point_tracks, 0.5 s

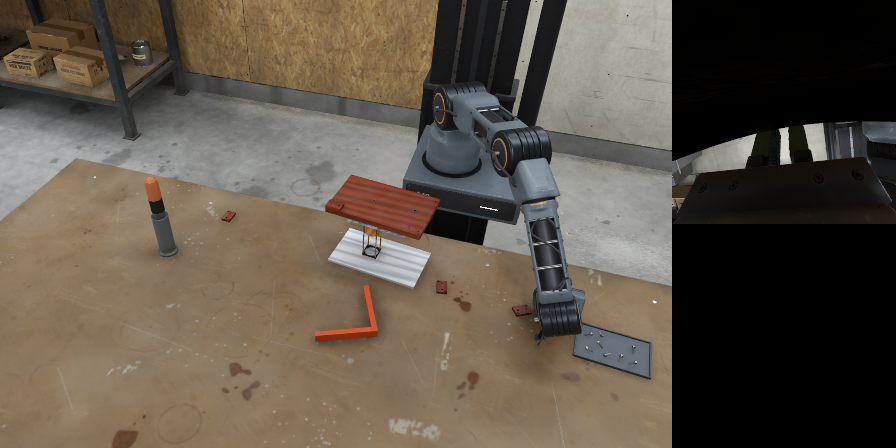R 493 145 1291, 33 -19 93, -93 -24 28, 13. Base. Camera 979, 0 -76 -65
0: (557.8, 305.5, 1.180)
1: (564.0, 290.1, 1.287)
2: (548.6, 286.1, 1.296)
base: (0.000, 0.000, 0.000)

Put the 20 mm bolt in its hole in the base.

0: (555.7, 308.1, 1.186)
1: (563.1, 293.0, 1.291)
2: (547.8, 288.7, 1.301)
